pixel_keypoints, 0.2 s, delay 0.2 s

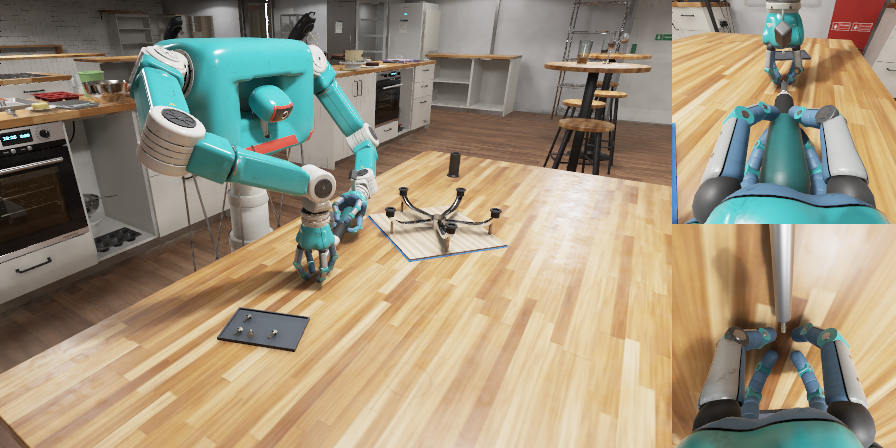R -46 112 972, -1 91 41, 43 37 -82, 27, tips 0 -20 123, 20 0 123, 0 20 123, -19 0 123. L 18 -1 1121, -32 57 -76, -72 -67 -20, 25, tips 0 16 123, 16 0 122, 0 -22 122, -23 0 122. Base. Camera 512, 0 -91 -41

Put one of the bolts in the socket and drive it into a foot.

R478500500476566496482578504t500504499i495500498m500495498r506500498 L519461501502491503510502500t498482490i476496485m493532480r533497479
